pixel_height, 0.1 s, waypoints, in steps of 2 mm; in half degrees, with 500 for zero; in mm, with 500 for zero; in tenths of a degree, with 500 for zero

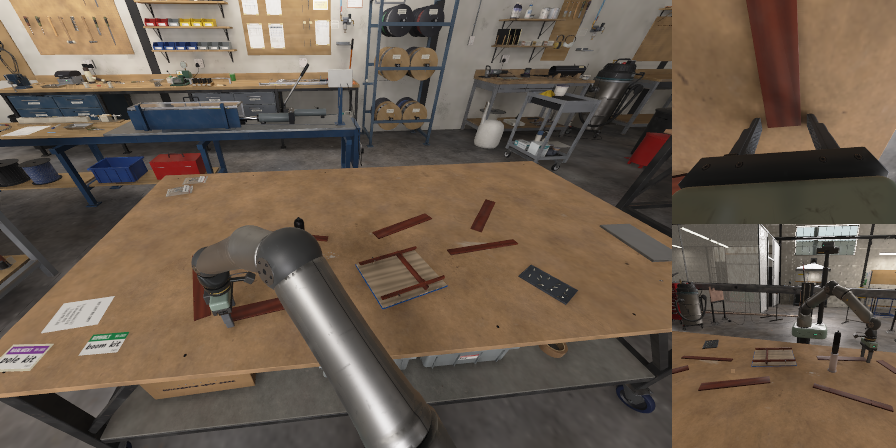R -324 684 461, 0 100 0, 27 0 -96, 65. Base. Camera 1456, 0 60 80, 100 0 0

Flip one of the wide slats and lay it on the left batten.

R230312386500500500500
